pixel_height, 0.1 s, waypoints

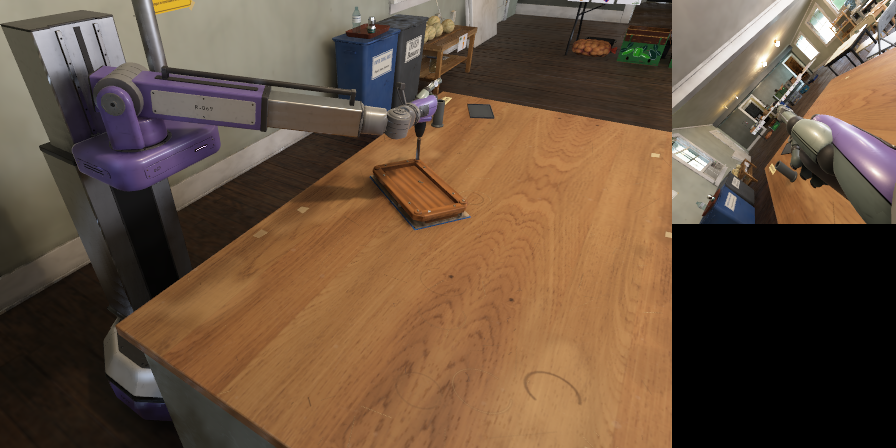R 245 464 1343, -10 3 99, 99 1 10, 0, tips 64 96 80, 22 34 71, 5 32 74, -11 32 74, -28 43 77. Base. Camera 698, -1 58 82, 100 2 0

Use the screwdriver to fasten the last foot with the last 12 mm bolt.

R418094231500500501500t501499500i500500494m500501493r500500496l500499498 B500500500
